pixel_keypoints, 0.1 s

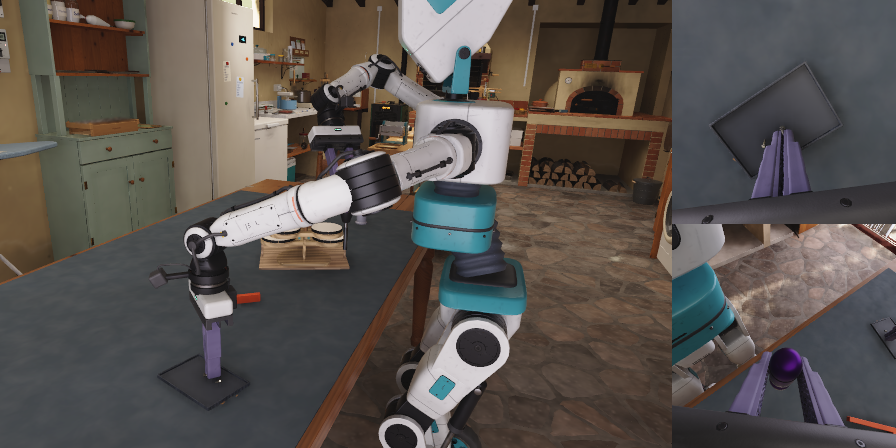R 31 -85 1190, 22 93 -30, -91 9 -41, 35. L -230 271 914, -4 96 29, -47 -28 84, 2. Base. Camera 1311, 4 -96 -29

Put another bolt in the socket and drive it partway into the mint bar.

R502381501519446498502447503 L378615506379700500381706505 B500500500
